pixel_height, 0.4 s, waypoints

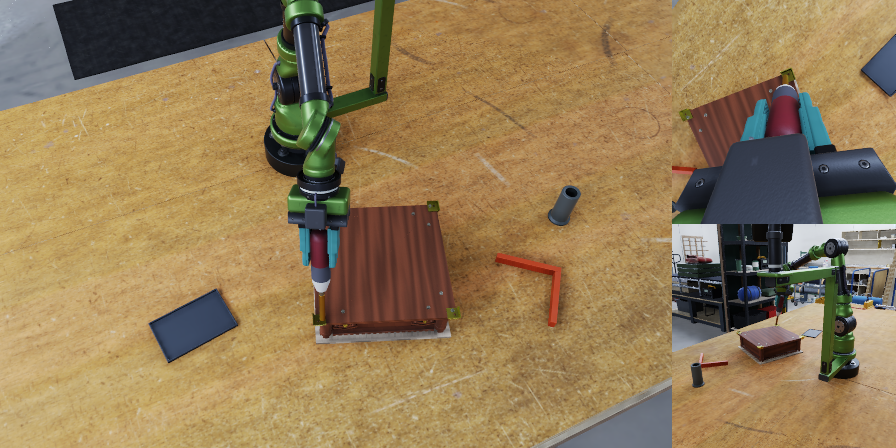R -19 867 551, 1 90 -43, -99 6 12, 33. Camera 1097, 1 81 58, 100 -1 0

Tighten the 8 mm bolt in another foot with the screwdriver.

R306172275530544494490
